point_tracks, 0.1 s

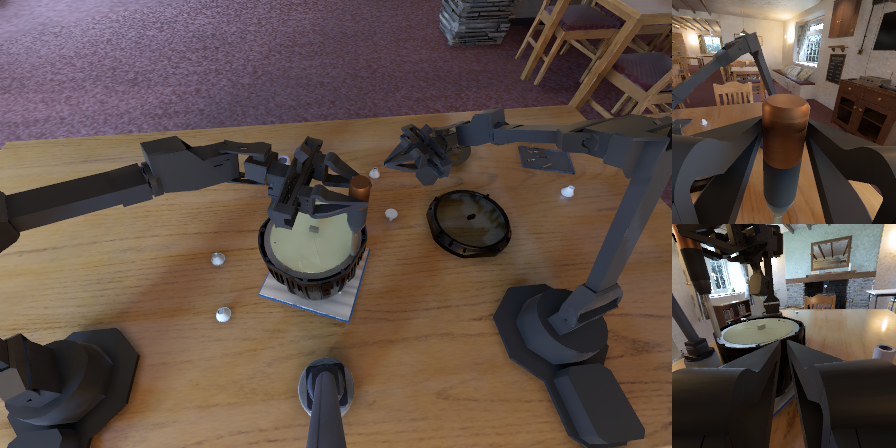R 113 -127 655, -89 39 -23, -45 -72 54, 5. L 35 -41 438, 97 25 -7, -25 79 -55, 31. Head -6 54. Camera 659, 0 -59 -81
0: (434.8, 144.4, 0.682)
1: (391.6, 166.7, 0.648)
2: (385.2, 159.4, 0.662)
10: (279.0, 173.8, 0.446)
11: (355.9, 207.8, 0.424)
12: (363.2, 181.3, 0.452)
head: (-0.106, 0.945)

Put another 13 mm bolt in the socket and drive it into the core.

0: (434.7, 144.4, 0.682)
1: (391.6, 166.8, 0.648)
2: (385.1, 159.4, 0.662)
10: (279.0, 173.9, 0.446)
11: (356.3, 206.5, 0.425)
12: (362.8, 182.5, 0.450)
